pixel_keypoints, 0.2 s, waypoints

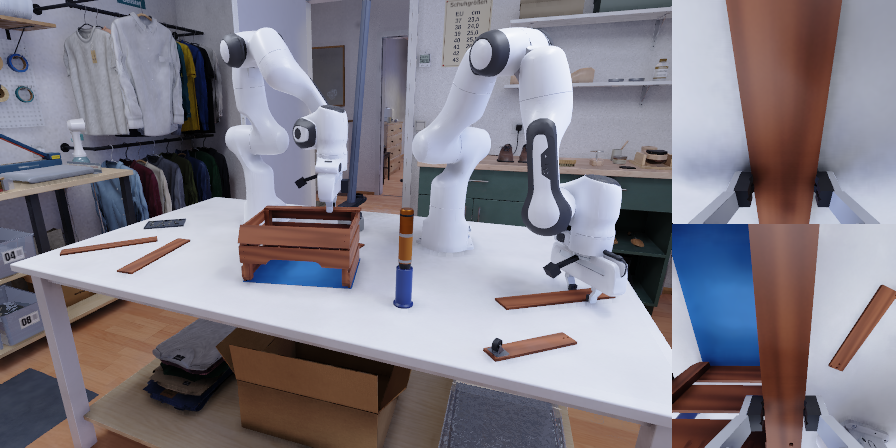R -14 -54 1193, -2 96 29, 16 -28 95, 31. L 607 167 989, 1 96 29, -18 -28 94, 49. Camera 468, -1 -96 -29

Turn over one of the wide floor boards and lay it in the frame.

R493412500491474505494469497 L751531500734591495751608505
